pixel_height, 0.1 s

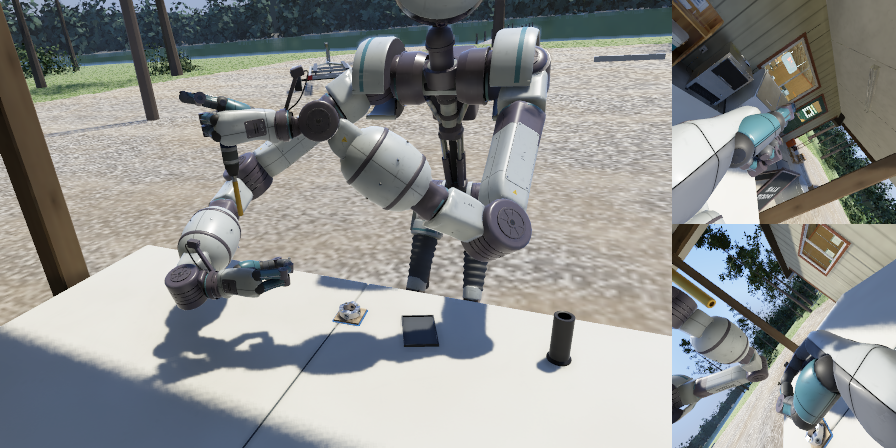R -142 498 945, 88 -2 48, 47 -11 -87, 0, tips 25 50 133, 28 66 135, 9 54 87. L -296 162 979, -81 -1 58, 58 -7 81, 0, tips 84 -118 98, 32 -44 78, 7 -43 73. Base. Camera 675, -3 39 92, 100 8 0

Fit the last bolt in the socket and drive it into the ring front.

R287264178512514494500t500502499i500499499m500500499 L200119512500500499500t499500500i500495496m500495496 B500500500
